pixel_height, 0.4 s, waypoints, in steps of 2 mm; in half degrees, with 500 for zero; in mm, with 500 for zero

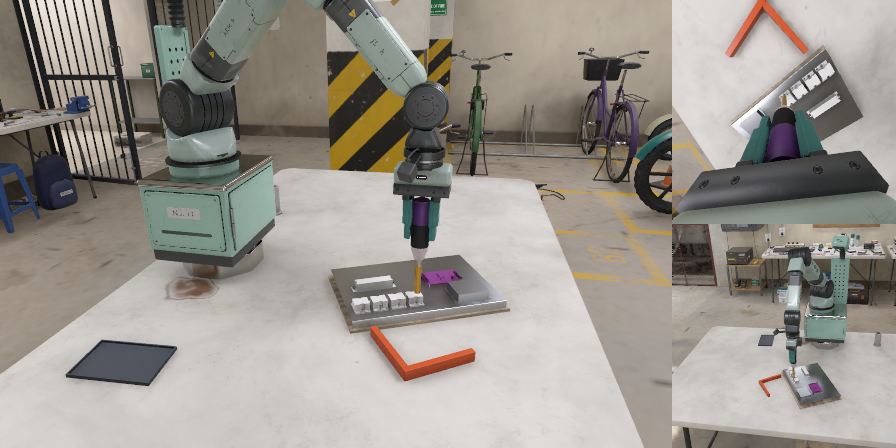R 144 333 780, -1 100 -1, -96 0 28, 33. Camera 1271, -1 37 93, 100 2 0

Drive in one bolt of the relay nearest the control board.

R420229470500511499467
